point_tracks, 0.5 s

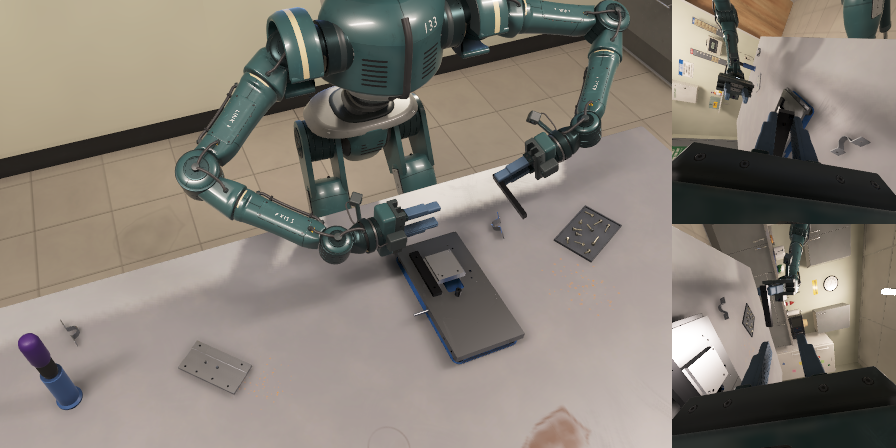R 193 -17 1221, 93 -28 24, -1 -66 -75, 36. L 365 -99 1338, -86 51 8, 30 38 88, 20. Base. Camera 1091, 0 -66 -75
0: (376.4, 231.3, 1.193)
1: (429.5, 223.6, 1.242)
2: (432.6, 204.8, 1.200)
10: (549.0, 149.8, 1.329)
11: (501.2, 181.8, 1.356)
12: (500.1, 173.8, 1.321)
base: (0.000, 0.000, 0.000)

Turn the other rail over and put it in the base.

0: (376.4, 231.3, 1.193)
1: (429.6, 223.7, 1.242)
2: (432.6, 204.9, 1.200)
10: (512.0, 157.7, 1.324)
11: (462.4, 180.5, 1.319)
12: (462.8, 174.7, 1.302)
